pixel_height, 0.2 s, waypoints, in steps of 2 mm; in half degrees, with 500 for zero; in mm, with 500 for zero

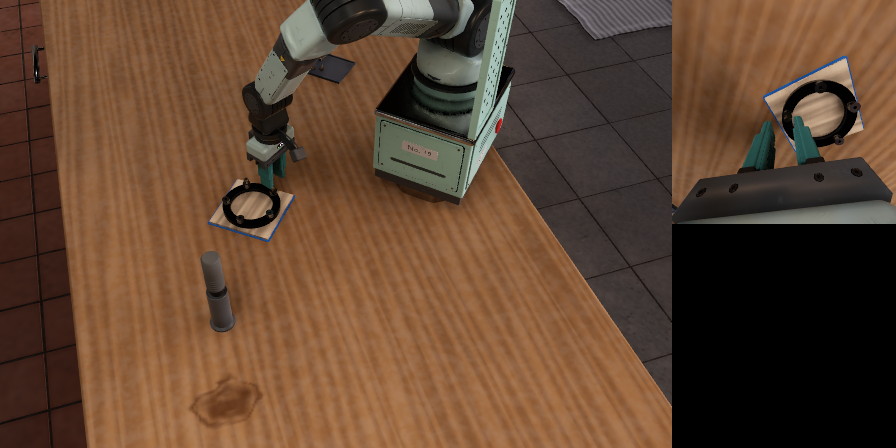R -130 1100 1106, -2 100 4, -60 2 -80, 28. Camera 1928, 0 75 66, 100 0 0

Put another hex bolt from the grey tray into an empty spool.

R275164417504510505502
